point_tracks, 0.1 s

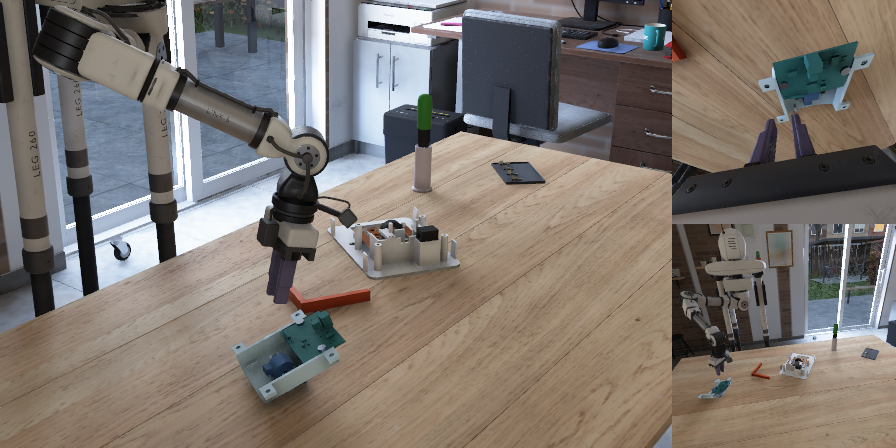R -89 103 1482, -20 94 29, 39 34 -85, 21. Base. Camera 779, 0 -93 -37
0: (291.2, 216.7, 1.448)
1: (272.2, 285.2, 1.500)
2: (281.4, 296.1, 1.464)
base: (0.000, 0.000, 0.000)

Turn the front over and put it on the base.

0: (301.7, 219.2, 1.457)
1: (275.6, 286.6, 1.504)
2: (284.9, 297.6, 1.468)
